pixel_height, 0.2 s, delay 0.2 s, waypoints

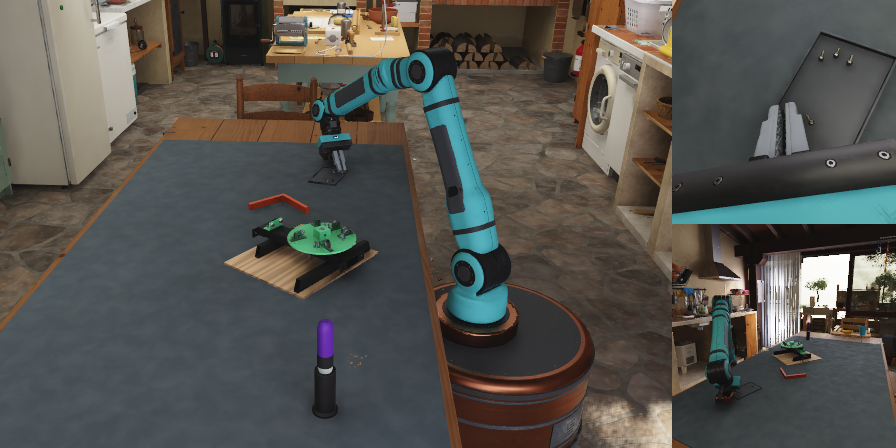R 27 827 2203, 25 72 -65, -93 0 -36, 6. Base. Camera 846, 0 43 90, 100 -1 0

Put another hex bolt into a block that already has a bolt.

R341164034500500500494 B500500500
